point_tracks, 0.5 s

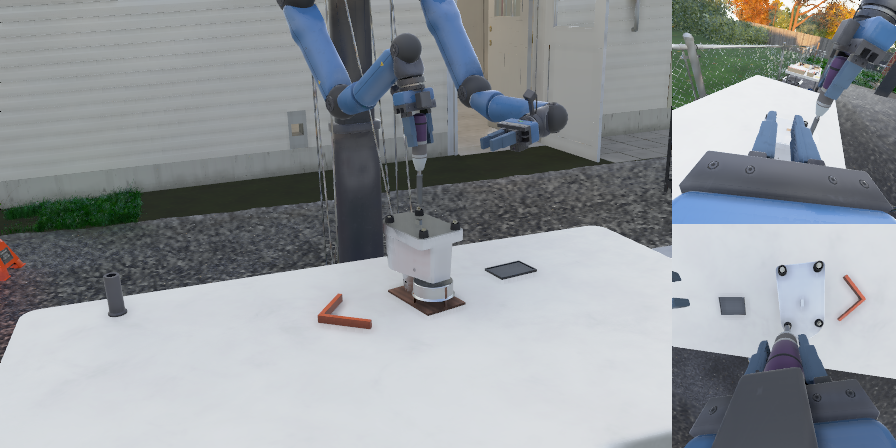R 208 -206 1693, 17 97 14, -83 22 -51, 41. L 378 -197 1685, -83 35 -43, -53 -23 82, 23. Base. Camera 1480, -6 -95 -31
0: (411.7, 90.6, 1.676)
1: (428.7, 137.4, 1.709)
2: (409.8, 141.3, 1.678)
10: (523.7, 128.4, 1.737)
11: (482.9, 141.3, 1.702)
12: (495.2, 143.8, 1.667)
base: (0.000, 0.000, 0.000)

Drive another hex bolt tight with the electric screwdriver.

0: (411.5, 86.5, 1.673)
1: (422.5, 134.7, 1.695)
2: (415.9, 136.0, 1.684)
10: (523.4, 128.0, 1.738)
11: (482.5, 141.0, 1.703)
12: (494.8, 143.3, 1.668)
